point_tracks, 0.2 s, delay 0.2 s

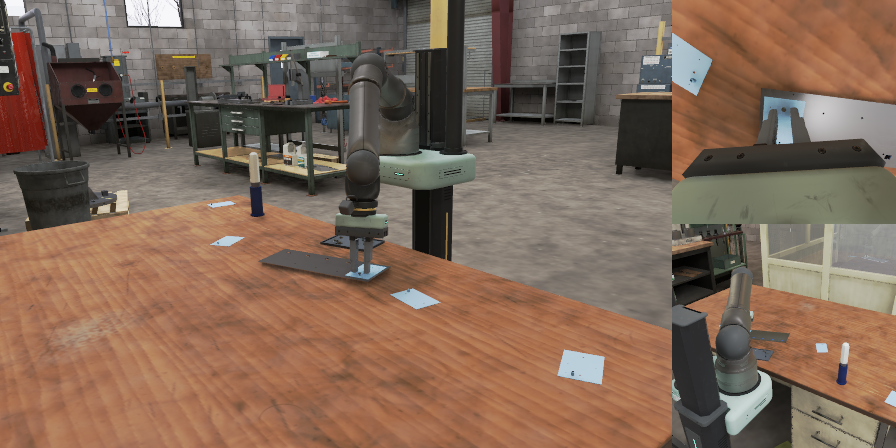R 56 98 1264, -1 99 14, -94 -6 34, 18. Base. Camera 1209, -3 -97 -26
0: (360.9, 213.5, 1.247)
1: (367.9, 267.0, 1.257)
2: (351.9, 265.5, 1.270)
base: (0.000, 0.000, 0.000)

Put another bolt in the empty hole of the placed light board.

0: (360.9, 212.5, 1.246)
1: (366.8, 265.9, 1.258)
2: (352.9, 264.6, 1.269)
